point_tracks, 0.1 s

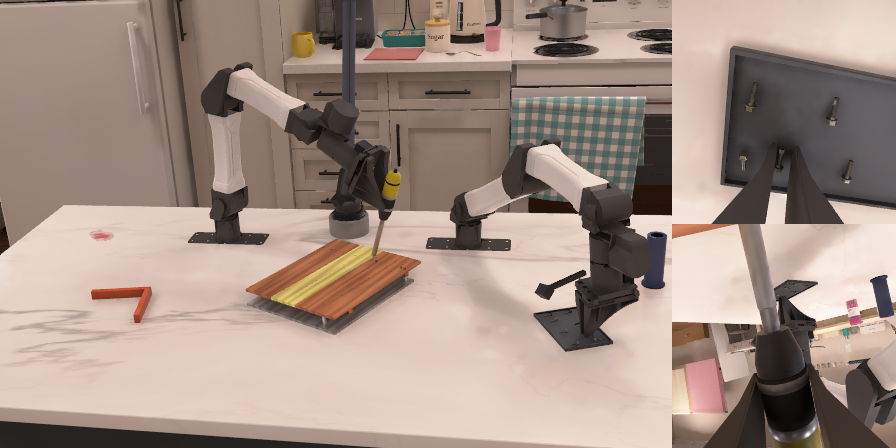R 105 -43 1918, 74 59 -33, 60 -34 73, 32. L 475 202 1700, 14 91 40, -19 -37 91, 11. Camera 1634, -6 -92 -38
0: (342.5, 171.1, 1.957)
1: (377.0, 207.1, 1.899)
2: (390.5, 199.3, 1.937)
10: (582.8, 273.5, 1.652)
11: (581.2, 325.3, 1.714)
12: (588.6, 333.3, 1.685)

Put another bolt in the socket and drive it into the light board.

0: (342.4, 171.7, 1.957)
1: (377.5, 207.4, 1.900)
2: (389.8, 200.3, 1.935)
10: (582.9, 273.5, 1.652)
11: (581.2, 325.3, 1.714)
12: (588.7, 333.3, 1.685)
